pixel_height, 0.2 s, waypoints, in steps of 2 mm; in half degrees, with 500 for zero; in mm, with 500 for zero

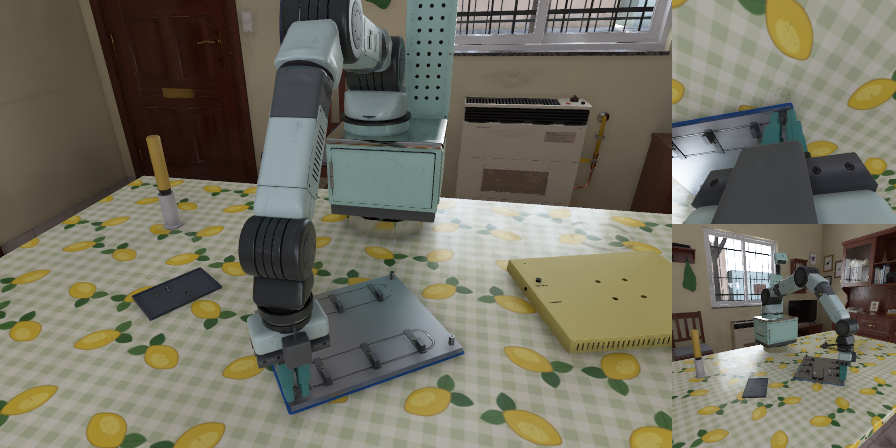R -74 480 436, 0 100 0, -93 0 -37, 11. Camera 1282, -2 46 89, 100 4 0

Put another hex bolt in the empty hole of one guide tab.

R294385401500499500495
